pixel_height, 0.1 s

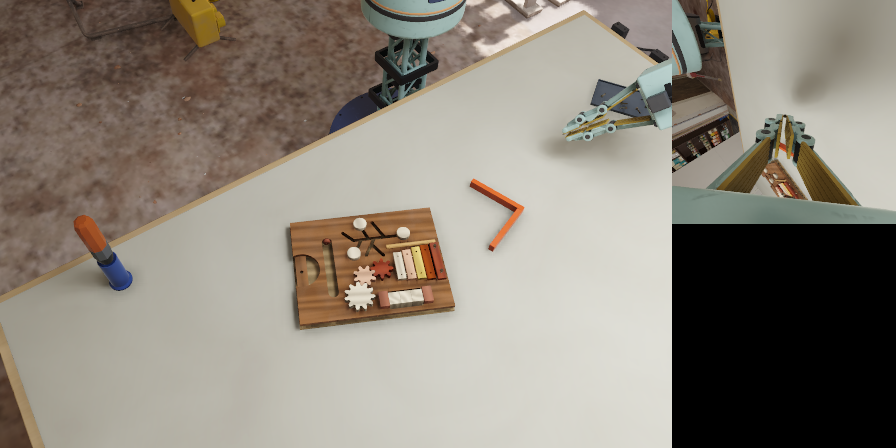R 523 1003 908, -68 71 16, 46 59 -66, 6. Base. Camera 1103, -1 83 55, 100 1 0

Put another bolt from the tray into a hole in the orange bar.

R559140102511506486494
